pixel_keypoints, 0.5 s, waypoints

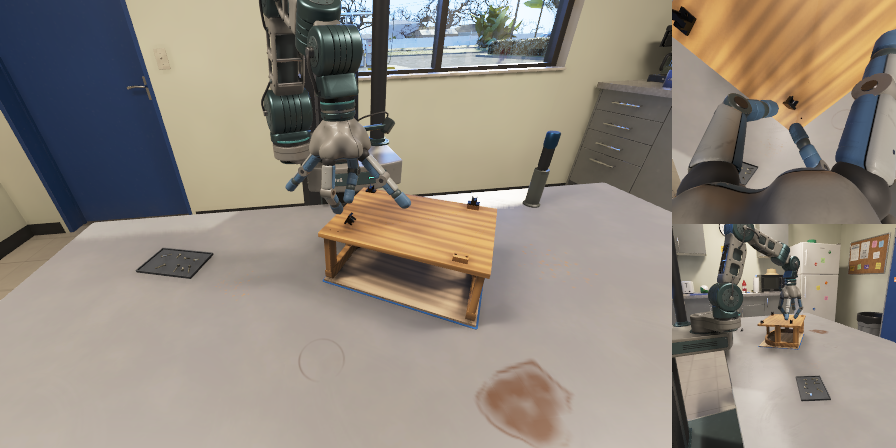R 15 -47 607, 7 87 49, -45 47 -76, 28, tips 0 -23 157, 124 0 139, 0 24 158, -124 0 138. Base. Camera 448, -4 -86 -51

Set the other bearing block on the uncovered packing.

R513393503519472509508489501t500500500i500500500m500500500r500500501 B500500500
